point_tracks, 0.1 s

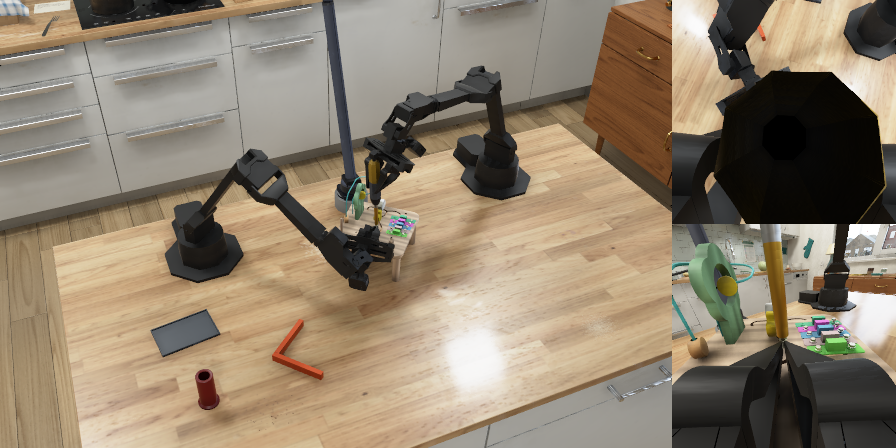R 104 17 1886, 34 -43 84, 94 21 -28, 2. L 96 -94 1799, -35 87 35, -60 -50 62, 28. Camera 1310, -1 -78 -63
0: (360.1, 250.5, 1.786)
1: (370.3, 228.8, 1.889)
2: (378.1, 230.5, 1.883)
10: (391.2, 142.9, 1.757)
11: (367.1, 181.6, 1.814)
12: (379.1, 190.4, 1.784)

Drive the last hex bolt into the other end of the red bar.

0: (360.2, 250.4, 1.785)
1: (370.6, 228.7, 1.889)
2: (377.9, 230.3, 1.883)
10: (391.4, 143.2, 1.758)
11: (367.8, 182.3, 1.813)
12: (378.6, 190.2, 1.787)
